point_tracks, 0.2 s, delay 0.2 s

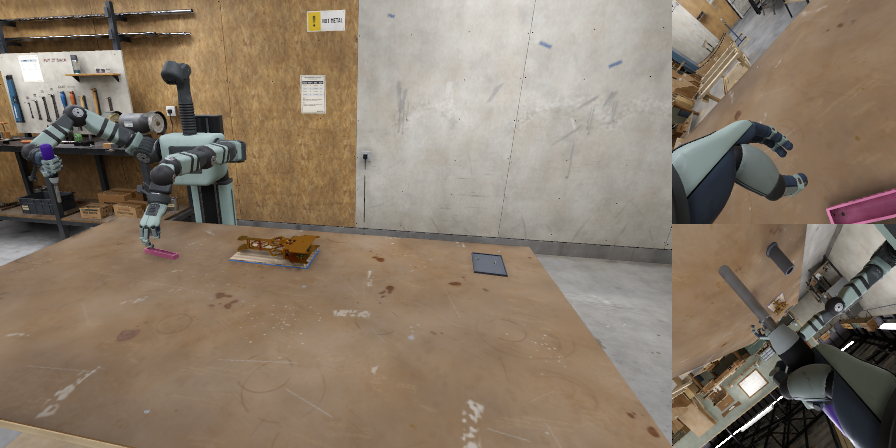R -1005 -182 1252, 25 43 -87, 96 -1 27, 0, tips 29 53 87, 17 30 59, 5 30 58, -8 27 53. L -571 50 1139, -6 85 52, 11 -51 86, 33, tips 13 -16 104, 20 -62 105, 5 -63 105, -8 -34 56. Base. Camera 526, 0 -94 -34
0: (57.2, 160.2, 1.356)
1: (39.4, 170.1, 1.249)
2: (46.2, 170.2, 1.254)
3: (0.029, 0.053, 0.087)
4: (0.017, 0.030, 0.059)
5: (0.005, 0.030, 0.058)
6: (-0.008, 0.027, 0.053)
10: (144.6, 205.1, 1.078)
11: (157.0, 234.3, 1.162)
12: (147.9, 243.6, 1.116)
13: (0.013, -0.016, 0.104)
14: (0.020, -0.062, 0.105)
15: (0.005, -0.063, 0.105)
16: (-0.008, -0.034, 0.056)
base: (0.000, 0.000, 0.000)

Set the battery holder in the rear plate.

0: (57.1, 159.9, 1.355)
1: (39.4, 169.9, 1.249)
2: (46.2, 170.1, 1.254)
3: (0.029, 0.055, 0.086)
4: (0.018, 0.038, 0.047)
5: (0.004, 0.037, 0.047)
6: (-0.008, 0.036, 0.046)
10: (144.9, 206.3, 1.089)
11: (157.3, 235.1, 1.174)
12: (148.0, 244.3, 1.128)
13: (0.013, -0.015, 0.105)
15: (0.005, -0.062, 0.105)
